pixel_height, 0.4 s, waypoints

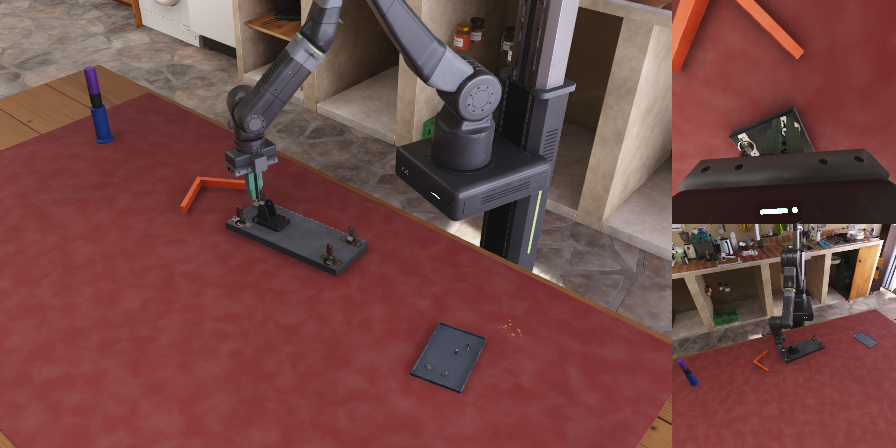R -191 926 1408, 3 100 -3, 81 0 59, 6. Base. Camera 971, 0 59 81, 100 0 0

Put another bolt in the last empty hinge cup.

R254194039500500500494 B500500500
